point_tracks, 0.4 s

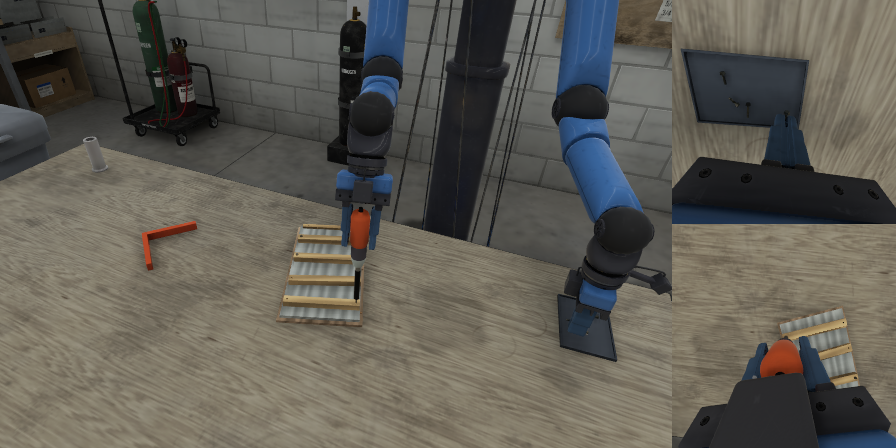R 42 29 788, -8 96 25, -99 -11 11, 39. L 454 192 811, 0 81 58, -45 52 -73, 2. Base. Camera 665, 1 -82 -58
0: (364.6, 173.7, 0.758)
1: (374.0, 240.9, 0.785)
2: (342.1, 237.1, 0.791)
10: (599.4, 278.0, 0.741)
11: (576.7, 329.4, 0.803)
12: (577.2, 321.4, 0.819)
base: (0.000, 0.000, 0.000)

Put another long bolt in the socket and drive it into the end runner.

0: (364.9, 174.6, 0.760)
1: (364.0, 240.5, 0.788)
2: (352.5, 239.1, 0.791)
10: (599.5, 277.9, 0.742)
11: (576.8, 329.1, 0.804)
12: (577.3, 321.6, 0.819)
